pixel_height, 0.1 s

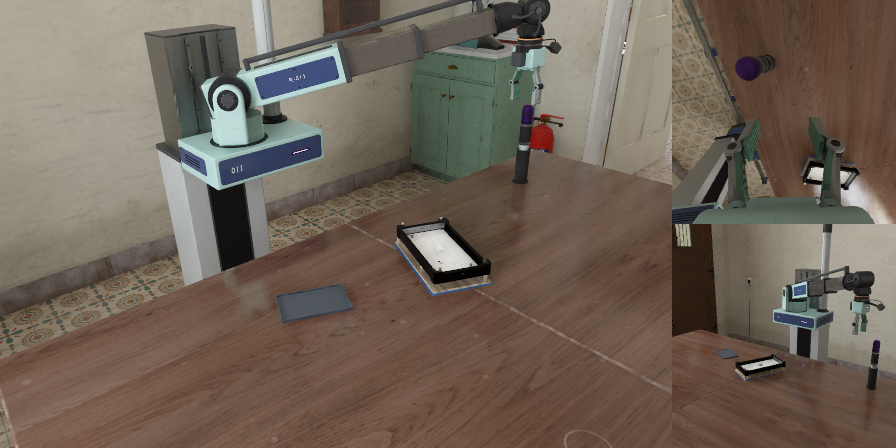R 501 379 1490, 3 100 1, 48 -1 -88, 62. Base. Camera 658, -2 44 90, 100 5 0

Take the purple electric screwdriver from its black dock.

R527092279500501502500 B500500500
